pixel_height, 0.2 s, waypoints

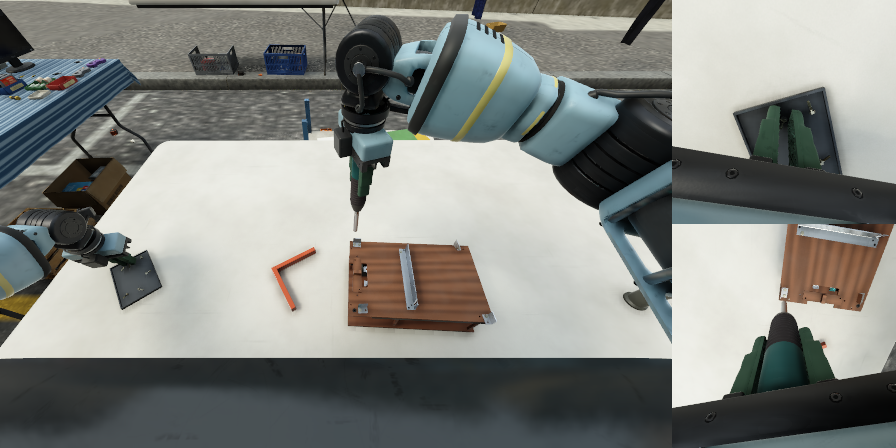R 45 313 348, 2 100 0, 31 0 -95, 32. L -583 590 335, -5 98 18, 98 2 19, 11. Base. Camera 609, 0 78 62, 100 0 0

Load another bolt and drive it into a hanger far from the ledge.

R358181298500500500468 L127260018 B500500500
